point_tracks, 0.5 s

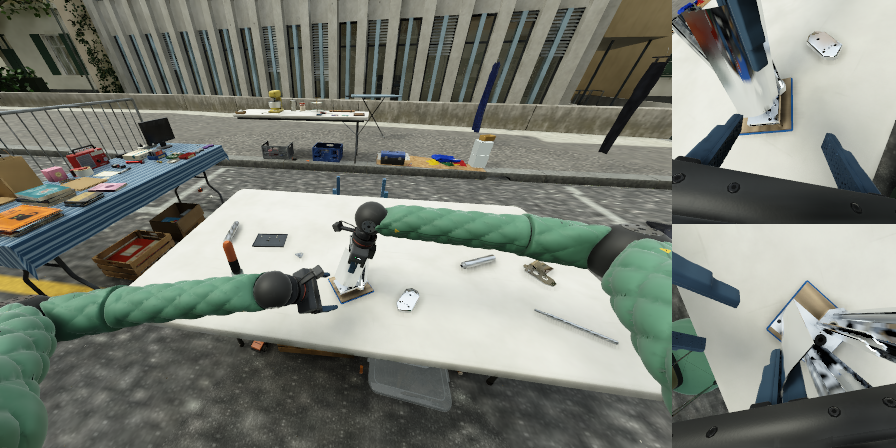R 52 143 723, -20 76 61, 22 -57 79, 2. L -21 204 685, 61 24 76, 24 85 -46, 90. Base. Camera 673, 0 -83 -56
0: (361.3, 240.7, 0.649)
1: (350.6, 269.8, 0.714)
2: (351.7, 264.8, 0.732)
10: (299.5, 289.3, 0.595)
11: (332.4, 308.3, 0.660)
12: (324.2, 272.7, 0.711)
base: (0.000, 0.000, 0.000)

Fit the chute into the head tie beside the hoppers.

0: (361.1, 241.4, 0.651)
1: (350.5, 270.1, 0.717)
2: (351.5, 265.6, 0.733)
10: (299.6, 289.2, 0.595)
11: (332.3, 308.3, 0.660)
12: (324.2, 272.7, 0.711)
